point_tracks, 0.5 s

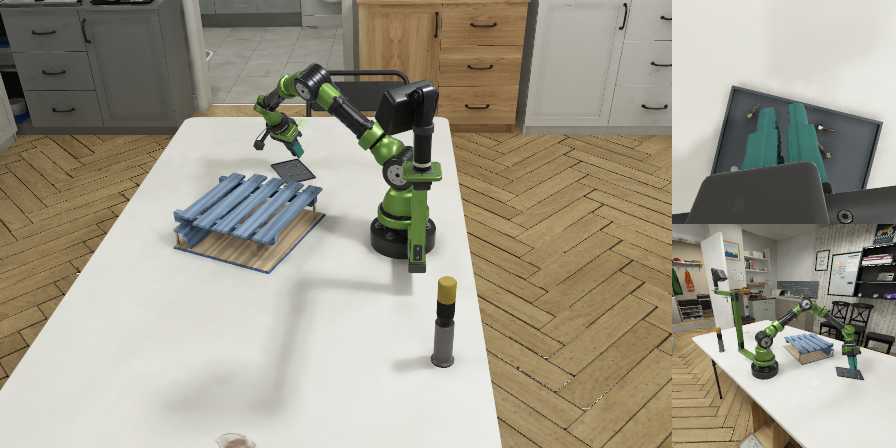R -122 -227 2126, 37 53 76, 75 32 -58, 10. Camera 971, -3 -85 -52
0: (279.6, 126.5, 2.034)
1: (293.0, 149.5, 2.134)
2: (299.7, 151.9, 2.117)

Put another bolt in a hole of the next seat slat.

0: (279.2, 128.6, 2.052)
1: (292.1, 151.0, 2.154)
2: (298.9, 153.5, 2.137)
